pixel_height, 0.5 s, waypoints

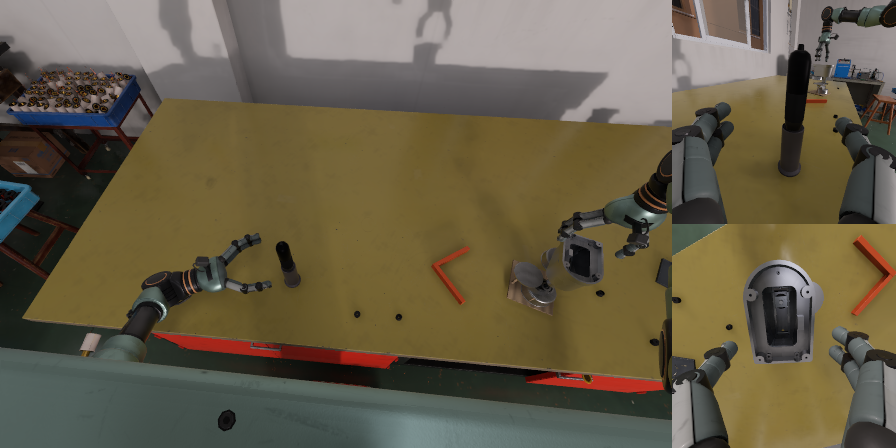R 582 596 330, -3 100 -3, -90 -1 43, 104, tips 0 -62 145, 12 60 147, -12 59 147. L -193 687 329, 94 0 33, 33 0 -94, 116, tips 0 68 146, 12 -66 147, -12 -66 147. Base. Camera 824, 0 84 54, 100 0 0

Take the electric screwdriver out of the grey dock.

R591242229500500500501t500500500i500499500m500500500 L268262134500499498461t500475502i500518502m500518502 B500500500
